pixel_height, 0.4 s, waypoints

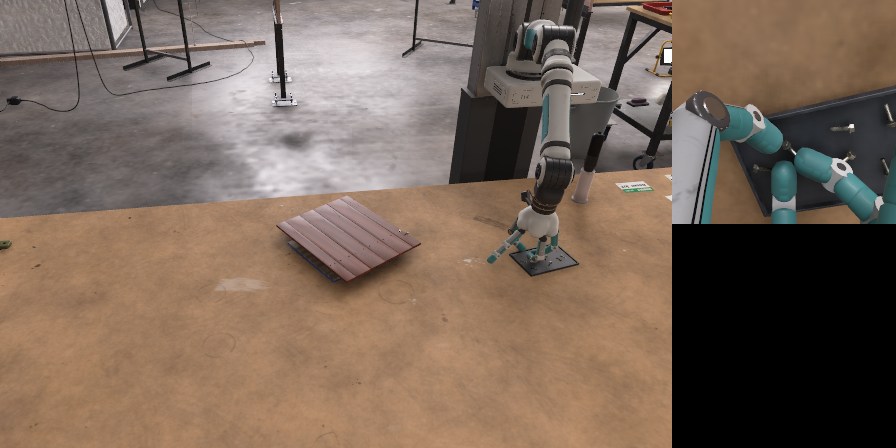R 505 852 1118, -4 100 6, 64 7 -76, 15, tips 0 -16 133, 113 -37 129, 9 12 132, -9 13 132, -113 -36 129. Base. Camera 864, 0 56 83, 100 0 0

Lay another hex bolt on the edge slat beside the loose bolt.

R525256002499501500501t500500500i500500500m500500501r499500500l500500500
